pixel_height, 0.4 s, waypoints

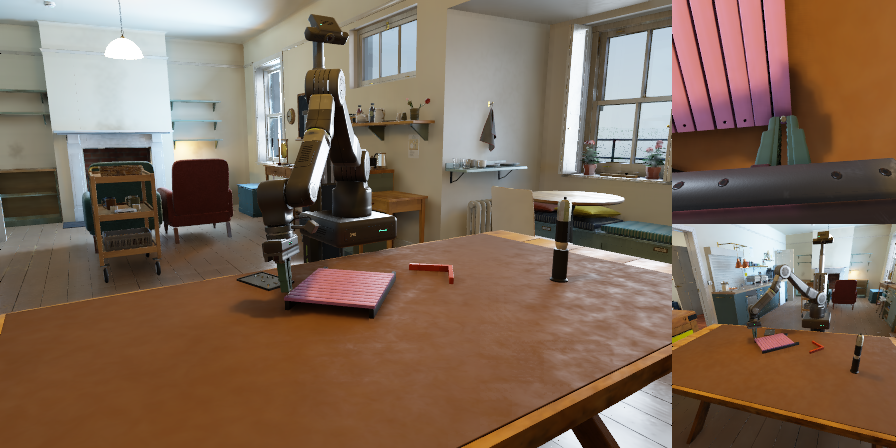R -126 359 1080, 9 99 -9, -27 -6 -96, 6. Base. Camera 415, 0 19 98, 100 1 0

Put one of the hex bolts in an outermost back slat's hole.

R286287054500500500494 B500500500
